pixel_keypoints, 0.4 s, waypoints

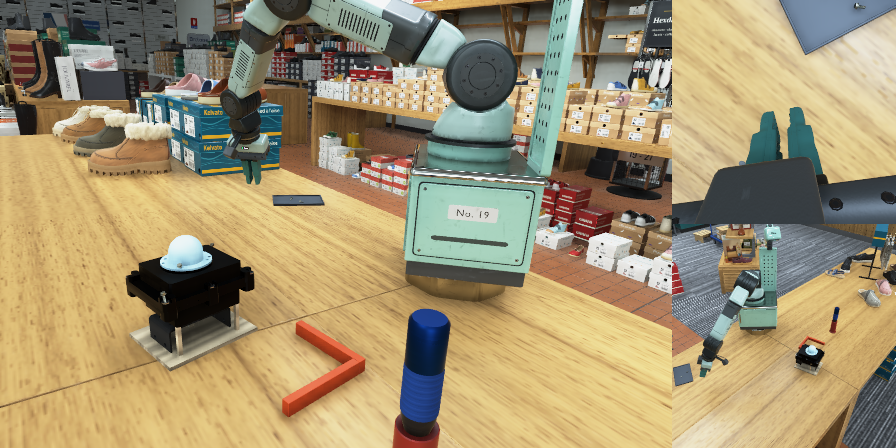R -219 -123 1245, 2 76 65, 99 7 -11, 12. Camera 389, 4 -95 -32

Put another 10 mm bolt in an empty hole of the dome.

R448391605449441602459442600
